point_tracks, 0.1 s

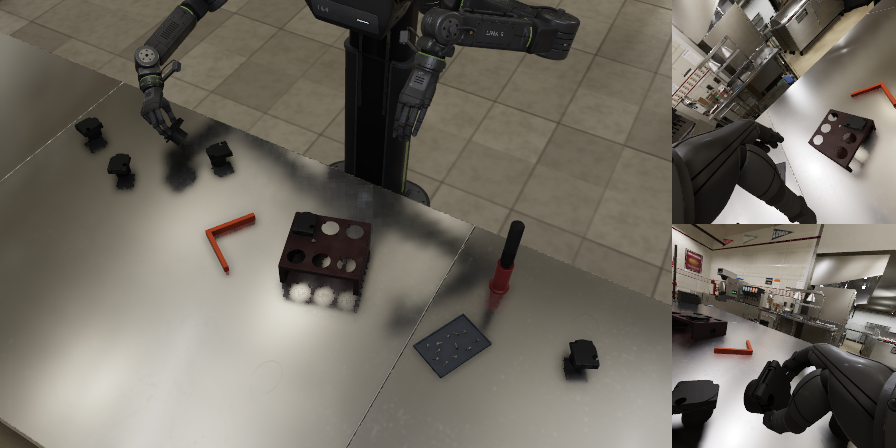R -448 -260 1825, 45 82 34, -19 46 -87, 45, tips 12 11 104, 20 68 105, 6 68 105, -9 36 47, -18 35 42. L 153 -221 1431, 0 64 77, 50 -67 55, 81, tips 13 10 103, 18 -89 104, 3 -90 105, -11 -90 102, -24 -88 86. Base. Camera 1326, 0 -65 -76
0: (145.4, 87.4, 1.785)
1: (174.5, 123.0, 1.854)
2: (164.8, 131.1, 1.797)
3: (0.012, 0.011, 0.104)
4: (0.020, 0.068, 0.105)
5: (0.006, 0.068, 0.105)
6: (-0.009, 0.036, 0.047)
7: (-0.018, 0.035, 0.042)
10: (412.0, 73.1, 1.339)
11: (417.5, 105.5, 1.459)
12: (396.6, 133.0, 1.403)
13: (0.013, 0.010, 0.103)
14: (0.018, -0.089, 0.104)
15: (0.003, -0.090, 0.105)
16: (-0.011, -0.090, 0.102)
17: (-0.024, -0.088, 0.086)
base: (0.000, 0.000, 0.000)

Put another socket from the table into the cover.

0: (152.2, 91.3, 1.754)
1: (176.0, 129.8, 1.822)
2: (171.8, 135.2, 1.777)
3: (0.013, 0.027, 0.102)
4: (0.020, 0.060, 0.104)
5: (0.006, 0.061, 0.104)
6: (-0.009, 0.036, 0.046)
7: (-0.018, 0.034, 0.043)
10: (412.0, 73.1, 1.339)
11: (417.4, 105.5, 1.459)
12: (396.5, 133.0, 1.403)
